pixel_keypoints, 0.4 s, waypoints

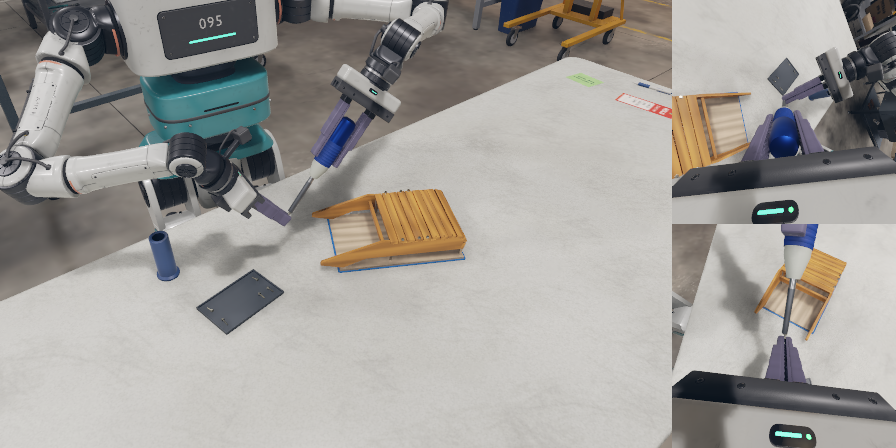R -110 -13 1104, 54 40 74, 51 55 -67, 2. L -18 -137 1077, -54 81 23, -80 -41 -44, 37. Base. Camera 809, 0 -77 -63

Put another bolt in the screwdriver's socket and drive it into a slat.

R406449500444484498448490501 L522320500481392495496402505 B500500500
